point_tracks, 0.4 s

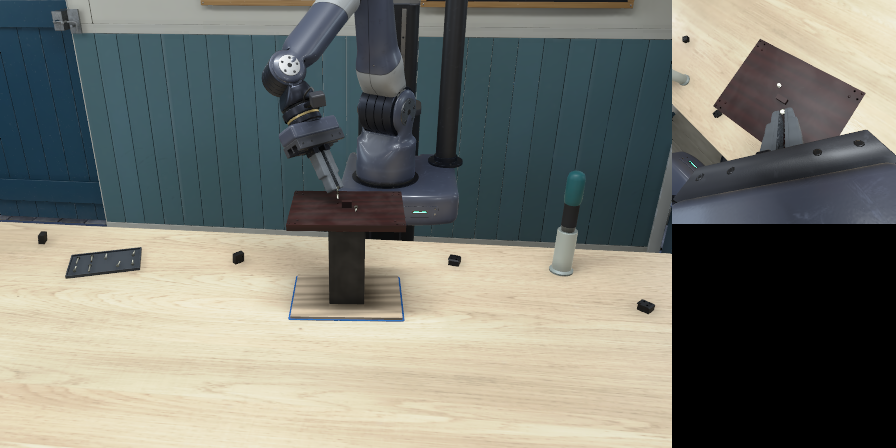R -5 -72 1137, 41 91 -5, -70 28 -65, 6. Base. Camera 649, -1 -90 -43
0: (305.5, 123.7, 1.142)
1: (337.2, 181.6, 1.145)
2: (327.0, 185.0, 1.128)
base: (0.000, 0.000, 0.000)

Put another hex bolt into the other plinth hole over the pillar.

0: (306.2, 125.6, 1.144)
1: (336.7, 183.8, 1.145)
2: (328.9, 186.5, 1.131)
